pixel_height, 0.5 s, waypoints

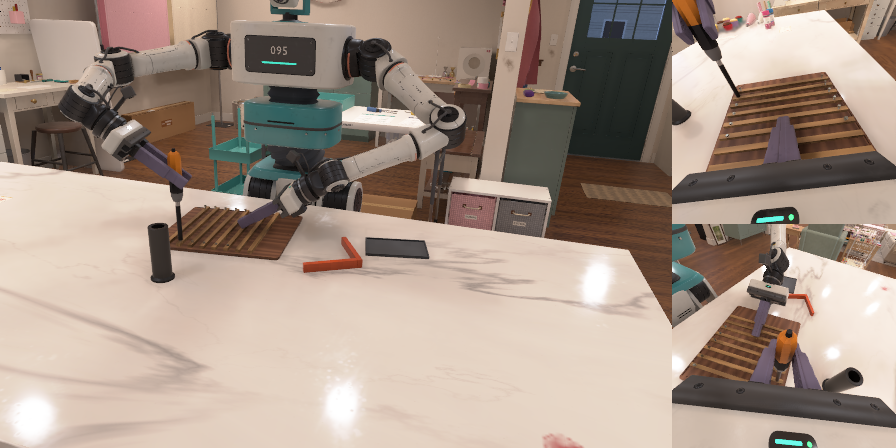R -329 331 1078, 79 62 3, 3 0 -100, 27. L -212 464 1171, -84 53 12, 15 0 99, 0. Base. Camera 495, 1 37 93, 100 -4 0

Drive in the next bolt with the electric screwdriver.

R182181158500500500473 L244222028500500499500
